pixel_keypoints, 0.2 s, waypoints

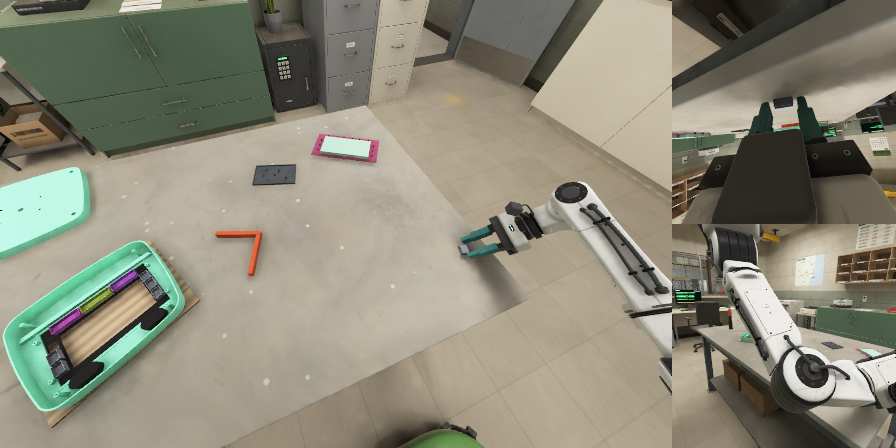R 375 64 641, -71 43 56, 6 83 -55, 37. Base. Head -20 56. Camera 1349, 0 -56 -83

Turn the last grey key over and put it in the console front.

R680507502
